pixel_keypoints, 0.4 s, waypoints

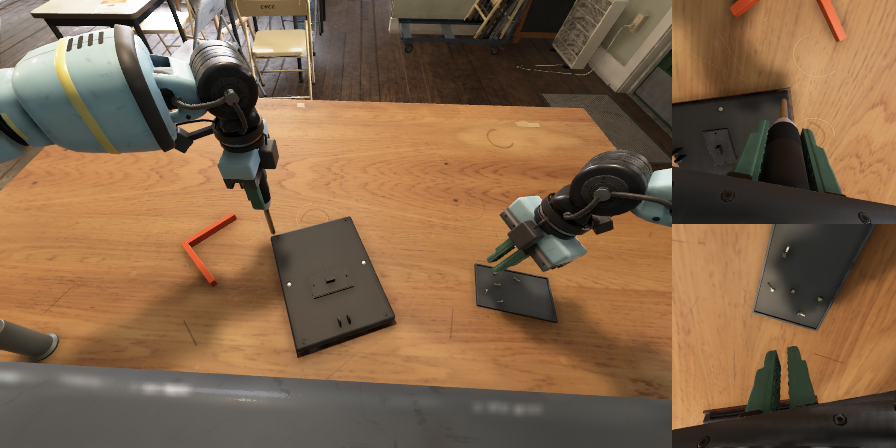R 299 70 525, -25 59 77, 30 80 -52, 9. L -137 -53 518, 0 59 81, 5 -81 59, 31. Base. Head 3 54. Camera 557, 0 -59 -81

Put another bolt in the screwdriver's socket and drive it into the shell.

R714503498667548511672572501 L407373498425448482423461516 B500500500
